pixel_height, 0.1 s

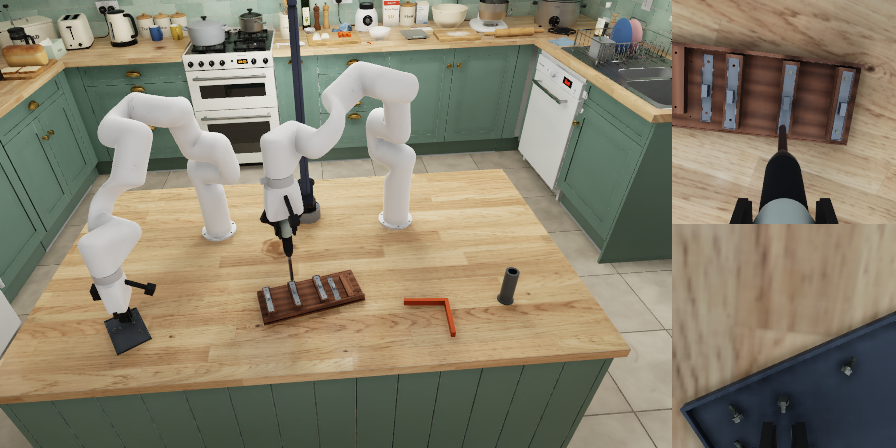R -641 981 909, -1 100 0, 18 0 -98, 8. L -164 772 1026, 0 100 -3, -91 -1 -40, 34. Camera 1028, -2 60 80, 100 3 0

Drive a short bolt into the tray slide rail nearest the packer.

R125314042500500500501 L285227257500500500466
